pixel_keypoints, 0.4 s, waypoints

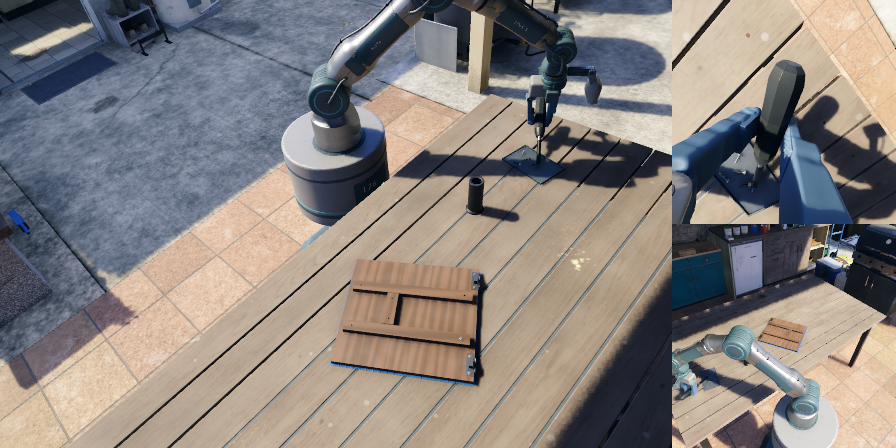R 627 -310 1483, 17 62 77, 96 8 -27, 29. Base. Camera 1770, -15 -68 -72

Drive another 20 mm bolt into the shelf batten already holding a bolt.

R713299494703348492710349497
